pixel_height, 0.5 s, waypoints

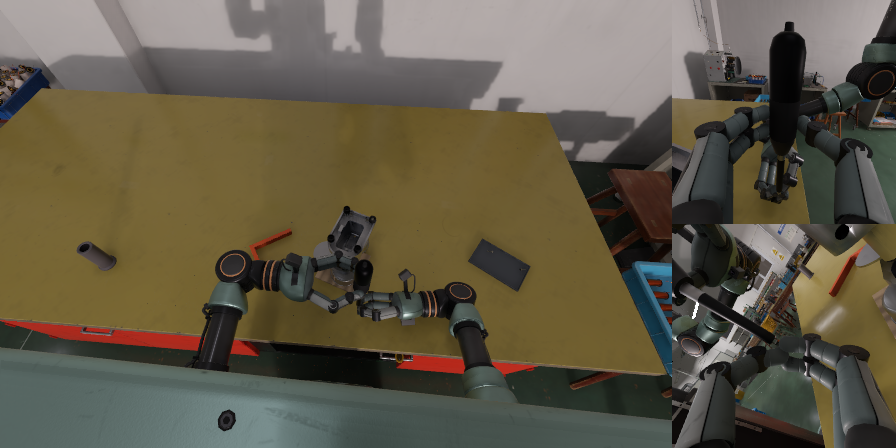R 47 688 210, -100 5 -4, 1 79 62, 0, tips 0 -4 128, 12 4 130, -12 4 130. L 41 546 214, 100 0 -10, -10 0 -100, 26, tips 0 21 145, 12 -22 146, -12 -22 146. Base. Camera 799, 0 84 54, 100 0 0

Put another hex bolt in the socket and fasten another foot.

R355306115528556500500t500501499i500499499m500499499 L356283254500500500485t500479491i500520492m500516495 B500500500
